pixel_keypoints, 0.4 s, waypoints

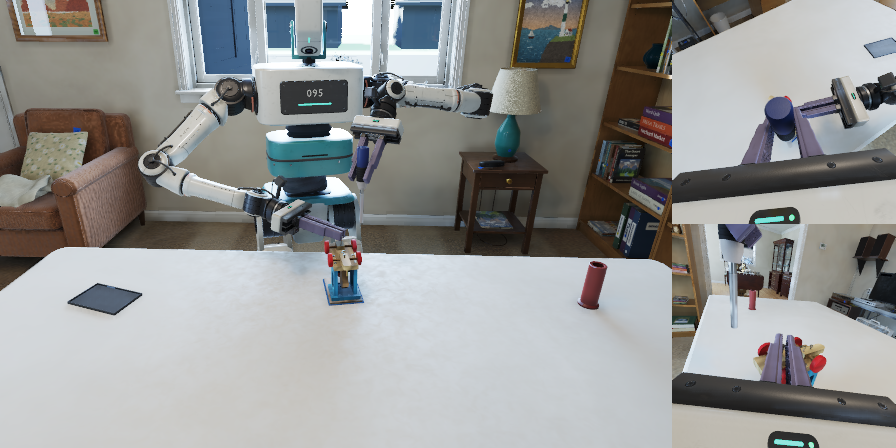R 7 25 1169, 88 32 -35, -45 35 -82, 6. L 60 -121 1161, -34 90 -28, -88 -19 43, 30. Base. Camera 642, 0 -91 -40

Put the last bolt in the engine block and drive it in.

R462493501503513499501517504 L537368500519426494527429506 B500500500
